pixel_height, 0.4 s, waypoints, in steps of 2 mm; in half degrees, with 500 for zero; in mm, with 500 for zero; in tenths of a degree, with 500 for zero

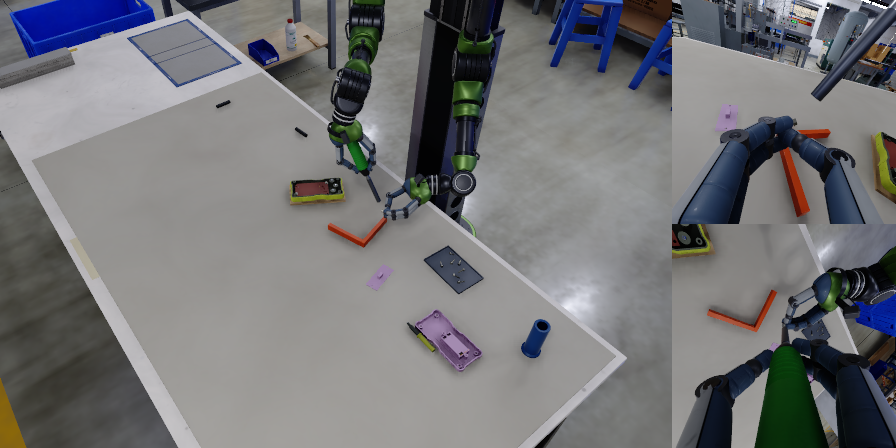R 70 986 1152, 41 90 -17, 91 -40 5, 19, tips 0 -18 145, 12 17 146, -12 20 146. L 149 1135 1120, -79 26 -56, -60 -15 78, 0, tips 0 2 143, 12 1 144, -12 0 144. Base. Camera 1995, 0 73 69, 100 0 0

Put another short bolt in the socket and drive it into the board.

R361165505500500500485t500529484i500481491m500473488 L385207432552492528500t500477485i500518489m500518489 B500500500
